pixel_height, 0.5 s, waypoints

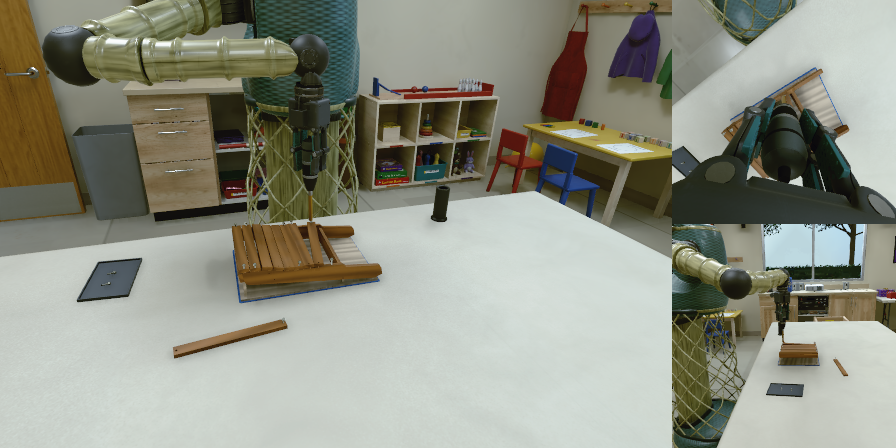R -56 299 918, 0 100 1, 85 0 -52, 35. Base. Camera 517, 1 45 89, 100 -2 0

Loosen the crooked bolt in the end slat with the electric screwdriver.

R309162217499537500490 B500500500
